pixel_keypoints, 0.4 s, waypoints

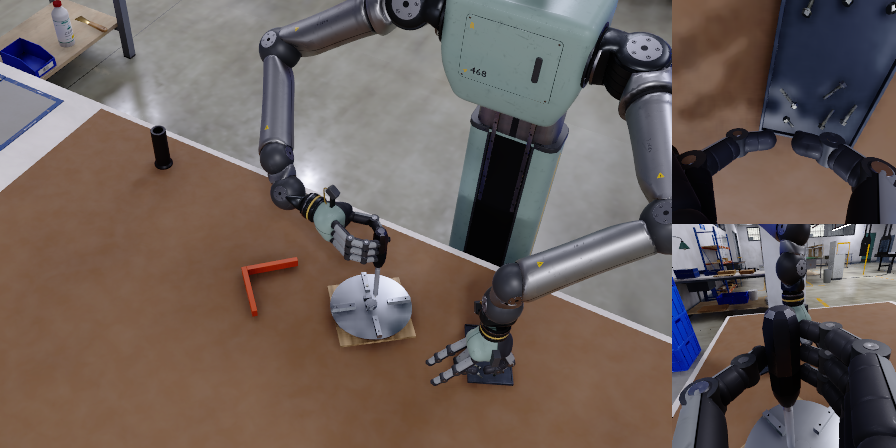R 85 41 1702, 81 47 -35, -58 57 -58, 23, tips 0 -21 145, 23 19 146, 0 19 146, -23 19 147. L 300 311 1712, -6 69 72, 100 -2 10, 11, tips 0 15 129, 23 -103 129, 0 -14 130, -23 -100 132. Base. Camera 1477, 2 -68 -73

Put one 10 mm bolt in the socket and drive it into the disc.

R493491504543525502536537507t500526487i500484494m500488496r500486495 L653670500650719500633720500t500500500i500500500m500500500r500497497 B500500500
